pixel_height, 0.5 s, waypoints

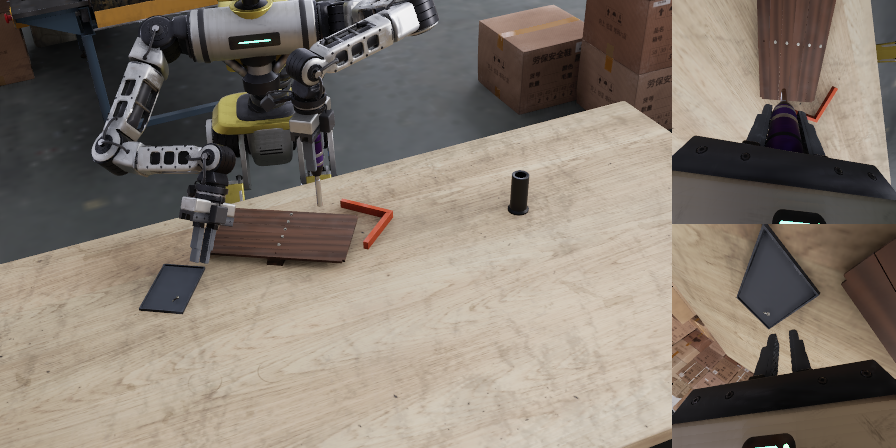R -359 1073 1380, -23 79 -57, 61 57 55, 16. L -105 910 1477, 1 100 0, 34 0 94, 33. Base. Camera 1139, -4 59 81, 100 7 0

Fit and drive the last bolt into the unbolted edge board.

R179269065512600451497 L314158230500500500482 B500500500
